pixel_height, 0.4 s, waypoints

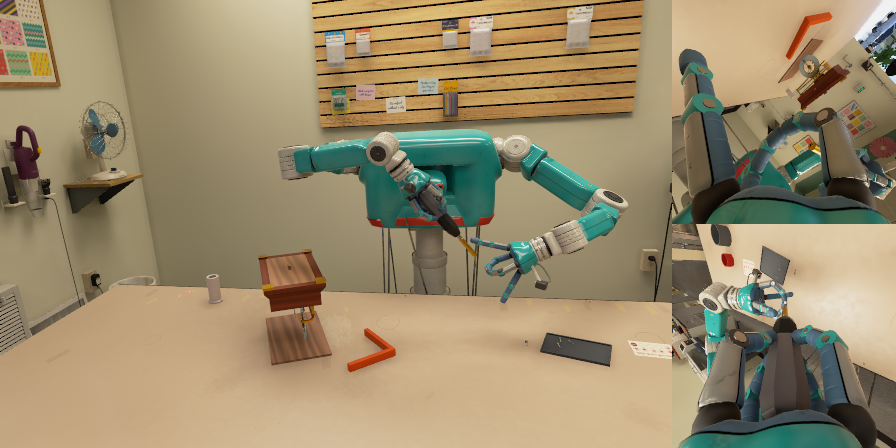R 239 310 1169, 62 78 -10, -42 44 80, 25, tips 0 -19 122, 19 0 122, 0 19 123, -18 0 122. L 357 471 1148, -89 42 16, -17 0 -98, 0, tips 0 6 110, 91 0 113, 0 -6 110, -90 0 114. Base. Camera 643, -2 27 96, 100 7 0

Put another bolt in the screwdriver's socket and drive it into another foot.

R438212331500500500485t501524486i468501478m502464473r531499479 L485270172500500500501t500499499i500500500m500502499r500500500 B500500500
